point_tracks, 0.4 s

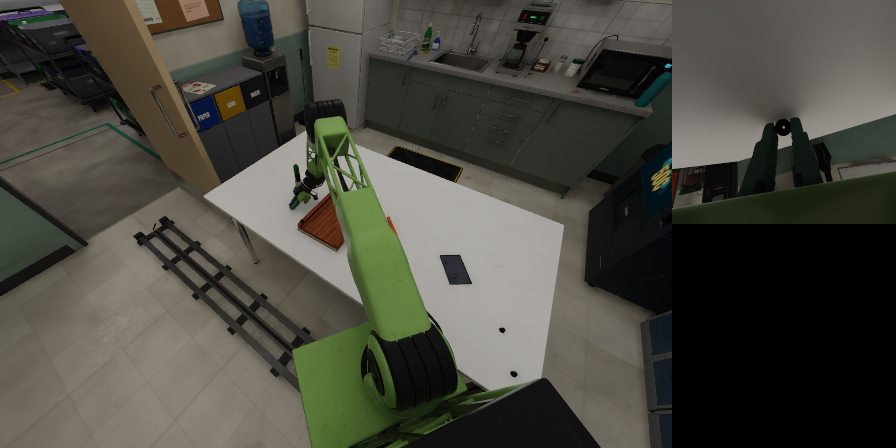R -249 -87 1318, -62 69 38, 42 69 -59, 18. Base. Head -19 50. Camera 964, 0 -64 -77
0: (302.0, 190.9, 1.272)
1: (288.5, 204.9, 1.329)
2: (290.6, 209.4, 1.306)
base: (0.000, 0.000, 0.000)
head: (-0.335, 0.871)

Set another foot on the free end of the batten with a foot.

0: (304.5, 192.5, 1.287)
1: (288.9, 205.5, 1.331)
2: (290.9, 209.7, 1.310)
head: (-0.333, 0.872)
